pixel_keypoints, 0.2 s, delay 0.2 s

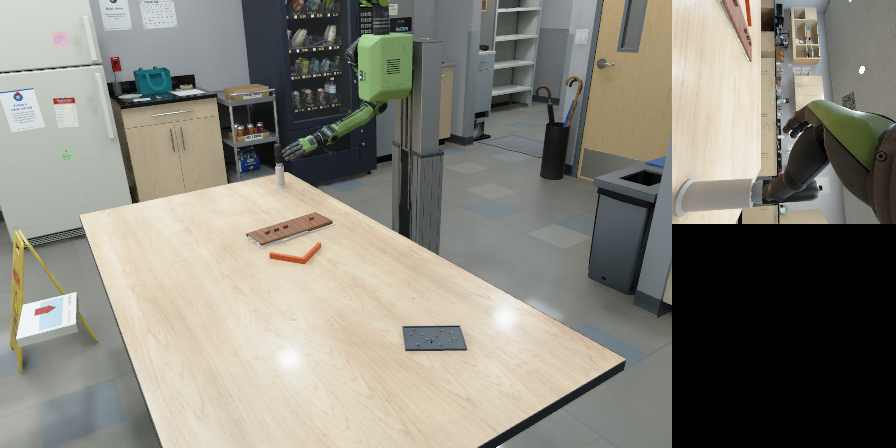R -207 -299 2301, -85 49 19, -18 7 -98, 83, tips 15 -2 124, 21 96 126, 4 96 125, -12 97 122. Base. Camera 778, -4 -92 -40

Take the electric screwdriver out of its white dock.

R479387514456399512452403508t500500500i500500500m500500500r500500500 B500500500
